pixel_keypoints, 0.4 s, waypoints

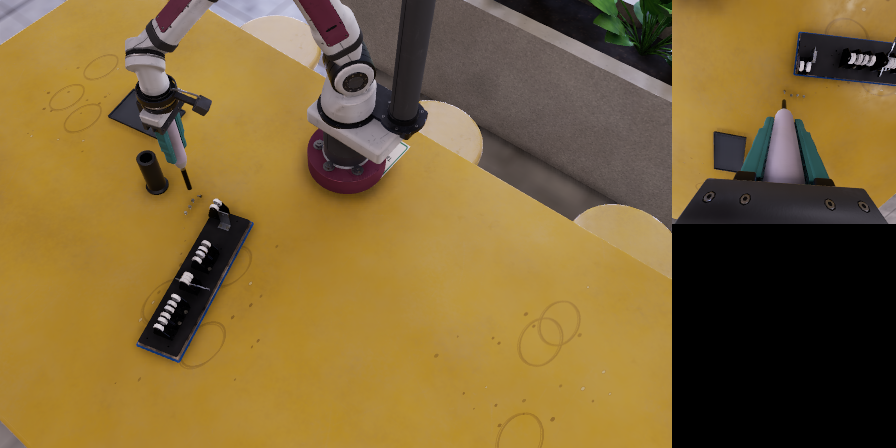R -306 -142 1210, -2 51 86, -35 80 -48, 29. Camera 1875, 0 -52 -85

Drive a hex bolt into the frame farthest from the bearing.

R324313483340372479335383491
